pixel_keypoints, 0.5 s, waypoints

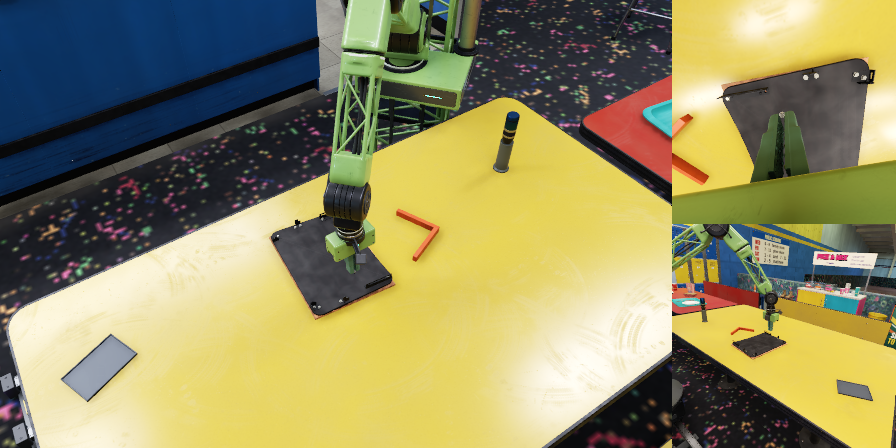R 43 117 1447, 7 71 70, -86 40 -32, 5. Base. Camera 1971, -3 -68 -73

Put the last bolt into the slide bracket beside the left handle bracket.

R526526516532577508526581510
